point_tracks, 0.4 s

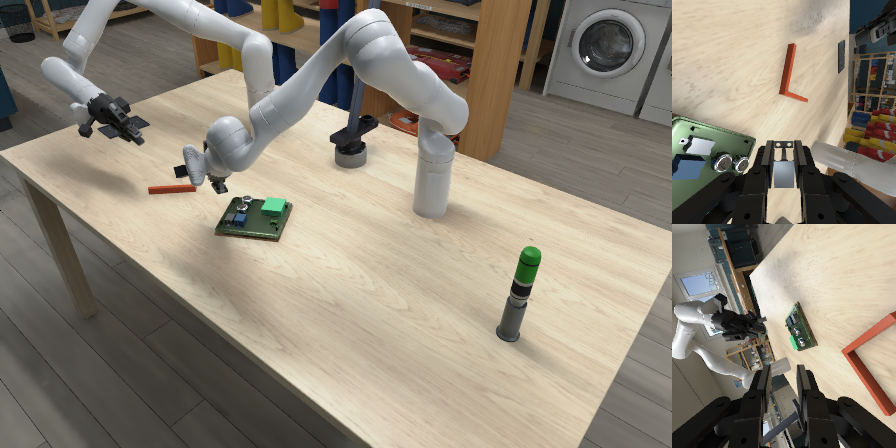R -542 -241 1394, 77 60 -23, -12 48 87, 26. L -305 -129 1270, -36 7 93, -25 -97 -2, 20. Camera 831, 0 -80 -61
0: (104.1, 109.0, 1.421)
1: (131.7, 128.2, 1.374)
2: (135.5, 138.9, 1.414)
10: (218.0, 161.5, 1.158)
11: (208.7, 162.7, 1.269)
12: (212.9, 178.4, 1.270)

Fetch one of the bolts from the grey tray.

0: (100.0, 96.7, 1.476)
1: (130.2, 123.8, 1.463)
2: (129.8, 130.6, 1.499)
10: (231.2, 147.4, 1.201)
11: (233.0, 171.4, 1.312)
12: (233.0, 178.2, 1.303)
